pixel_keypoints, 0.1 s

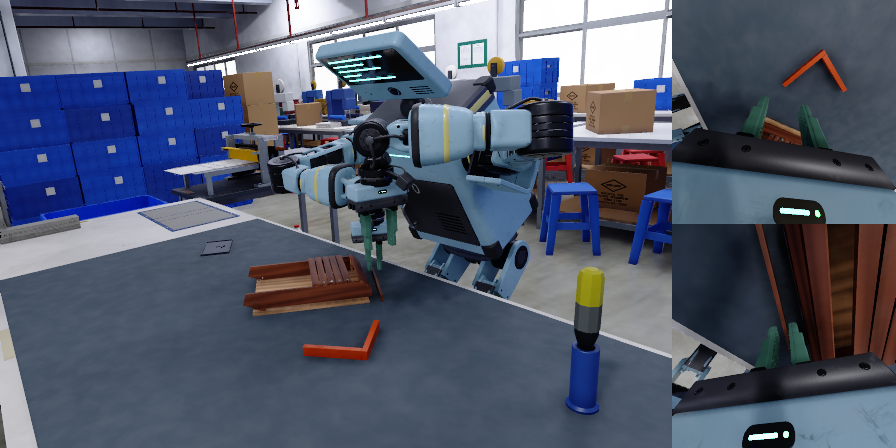R 103 111 1330, 7 96 27, -100 9 -3, 15. L 89 35 1002, 8 96 27, -92 17 -34, 42. Base. Camera 513, -8 -96 -27

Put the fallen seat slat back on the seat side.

R535502502543564502531566502 L539438500
